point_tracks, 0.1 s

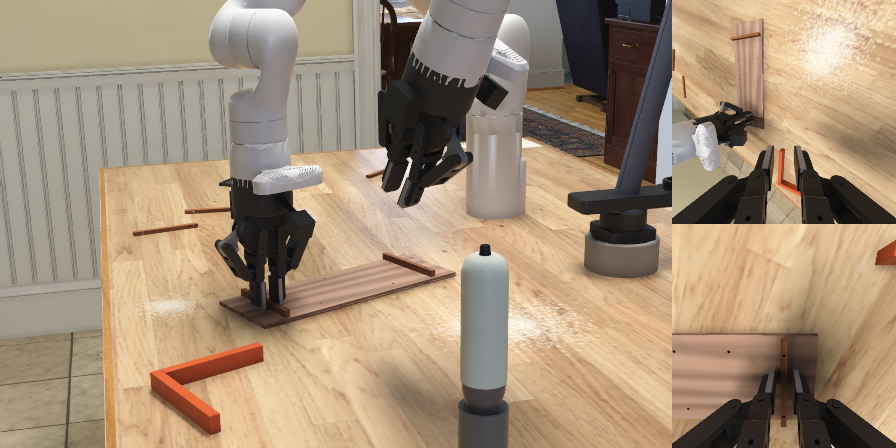R -86 80 1273, 4 96 27, -81 19 -56, 17. L 73 -48 1075, -26 77 59, 56 61 -56, 22. Camera 450, -3 -96 -27
0: (261.3, 194.1, 1.240)
1: (278.9, 283.6, 1.283)
2: (253.9, 290.1, 1.262)
10: (439.3, 81.5, 1.005)
11: (415.6, 189.6, 1.063)
12: (391.7, 166.4, 1.086)

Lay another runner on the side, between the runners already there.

0: (261.0, 189.3, 1.239)
1: (278.7, 279.1, 1.281)
2: (253.7, 285.5, 1.261)
